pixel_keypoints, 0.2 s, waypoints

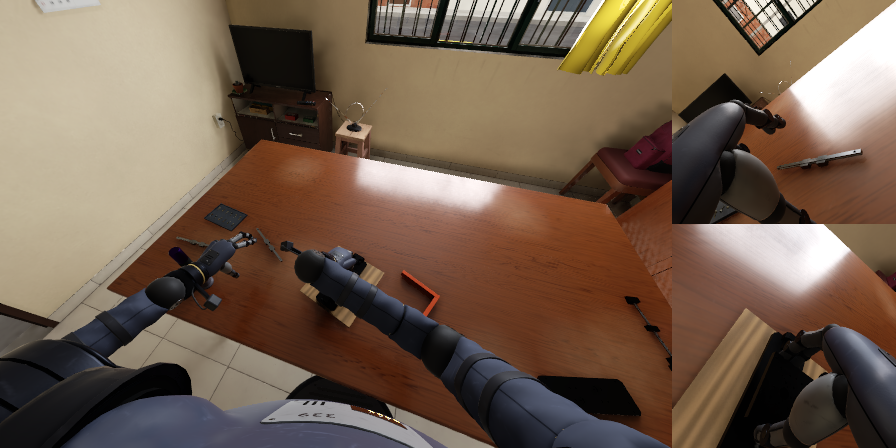R 2 148 699, 4 65 76, 58 -63 51, 70, tips 16 5 125, 24 90 126, 6 90 125, -10 43 56, -22 41 51. L -281 101 685, 21 20 96, -36 93 -12, 96, tips 15 12 123, 23 -104 125, 7 -107 126, -10 -40 66, -21 -39 60. Base. Head 9 50. Camera 696, 0 -64 -77

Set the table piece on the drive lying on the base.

R498539511492585515507559504t501526498i499487500m500488499r500500500l500500500 L380543499t500500500i500498499m500500500r500500500l499501500 B500500500 E500500
